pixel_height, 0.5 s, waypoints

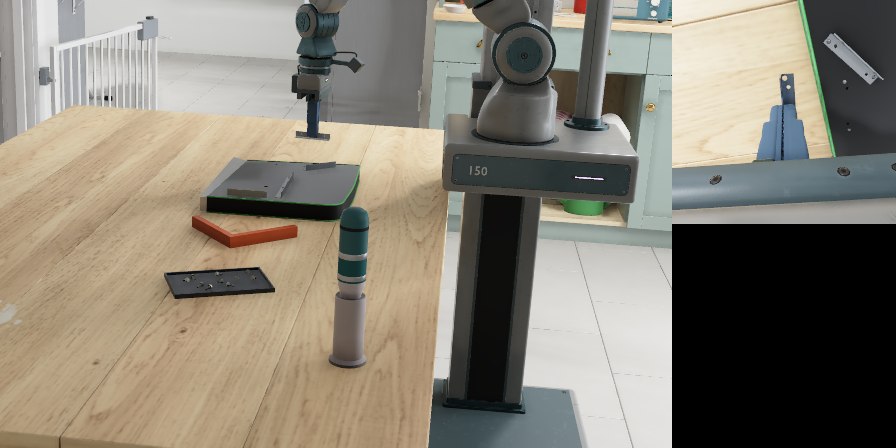R -26 492 2258, 0 100 0, -21 0 -98, 0. Base. Camera 581, 1 29 96, 100 -4 0

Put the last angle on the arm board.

R293149059500489500500 B500500500
